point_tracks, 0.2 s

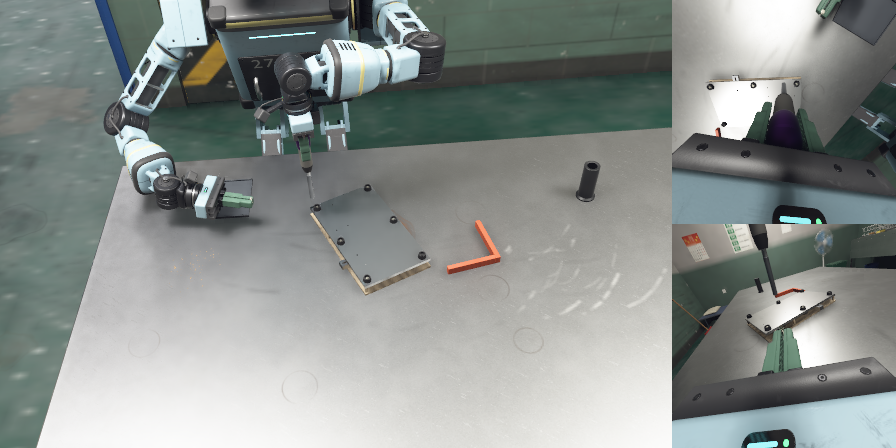R -222 -55 1752, 99 13 -9, -16 71 -68, 2. L -73 -172 1615, 8 70 71, -19 -69 70, 34. Base. Camera 1287, -8 -70 -71
0: (200.9, 195.1, 1.764)
1: (248.2, 198.0, 1.760)
2: (246.0, 204.1, 1.745)
10: (297.0, 106.9, 1.529)
11: (301.5, 142.0, 1.634)
12: (305.2, 156.3, 1.596)
base: (0.000, 0.000, 0.000)

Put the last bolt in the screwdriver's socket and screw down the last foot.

0: (207.0, 196.5, 1.760)
1: (254.3, 198.2, 1.755)
2: (252.0, 205.1, 1.738)
10: (276.7, 102.8, 1.525)
11: (283.4, 142.9, 1.617)
12: (284.6, 148.2, 1.603)
